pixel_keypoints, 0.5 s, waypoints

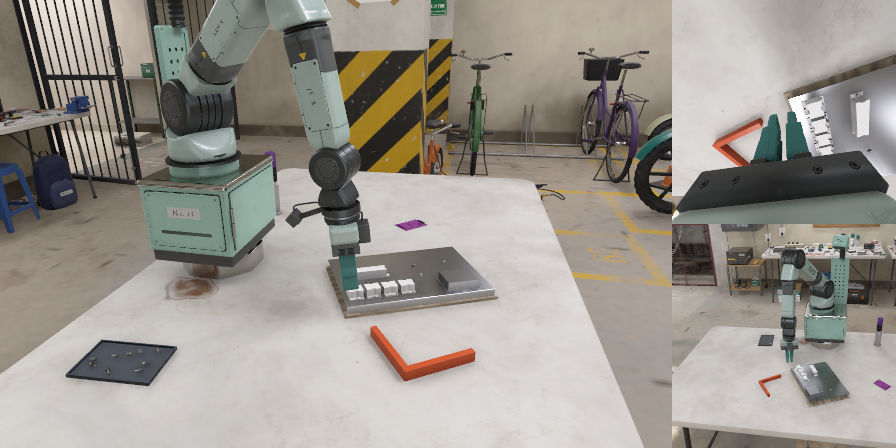R 27 106 876, 12 93 35, -2 -35 94, 12. Camera 1271, -2 -93 -37

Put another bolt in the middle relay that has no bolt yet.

R378540392407643368419628368
